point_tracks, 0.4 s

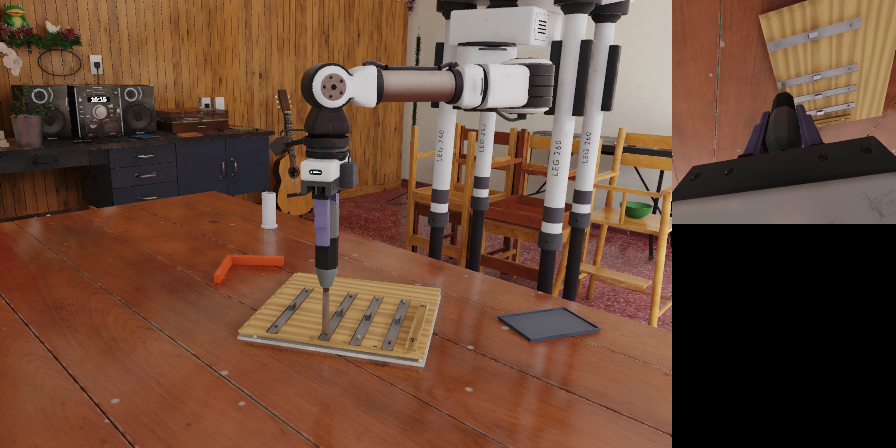R -14 16 864, 0 97 26, 27 -25 93, 34. Base. Camera 439, 2 -96 -27
0: (325.8, 156.3, 0.833)
1: (320.8, 237.8, 0.839)
2: (330.6, 228.8, 0.889)
base: (0.000, 0.000, 0.000)

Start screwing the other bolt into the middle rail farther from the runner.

0: (326.0, 152.7, 0.830)
1: (324.6, 231.5, 0.853)
2: (328.2, 228.1, 0.871)
